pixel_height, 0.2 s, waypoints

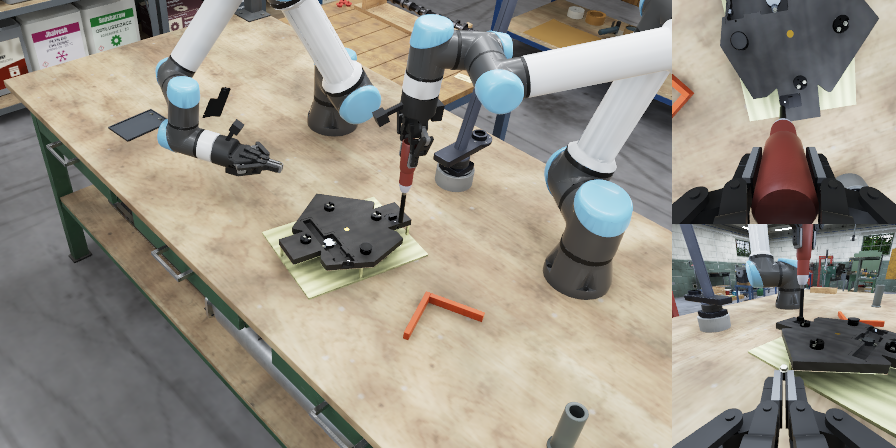R -116 964 1365, 95 9 -30, -31 0 -95, 2. L 192 811 1215, -5 100 0, -34 -2 94, 36. Camera 1063, 3 64 77, 100 -4 0

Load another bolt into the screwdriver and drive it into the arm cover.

R272164099500500500498 L408152250500500500491
